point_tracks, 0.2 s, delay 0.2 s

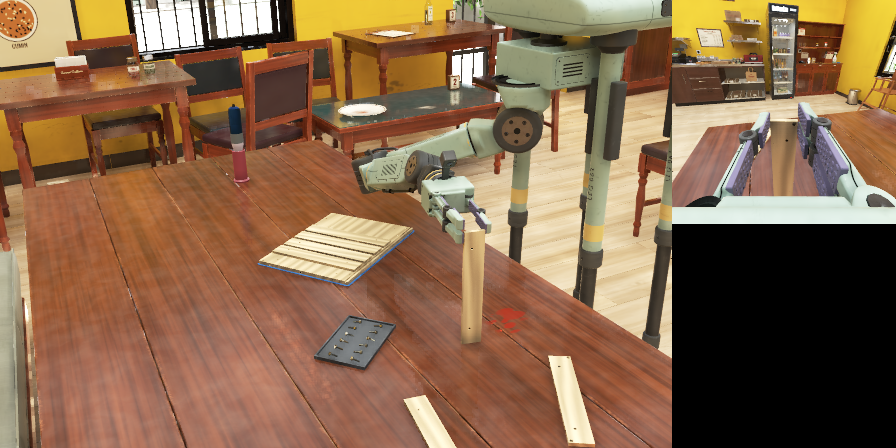R 225 3 1171, 19 44 -88, -98 11 -15, 35. Base. Camera 690, -5 -92 -39
0: (446.4, 195.4, 1.276)
1: (485.5, 222.8, 1.175)
2: (454.2, 226.5, 1.166)
base: (0.000, 0.000, 0.000)

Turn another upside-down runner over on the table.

0: (440.5, 178.6, 1.295)
1: (474.2, 218.1, 1.209)
2: (449.0, 221.2, 1.202)
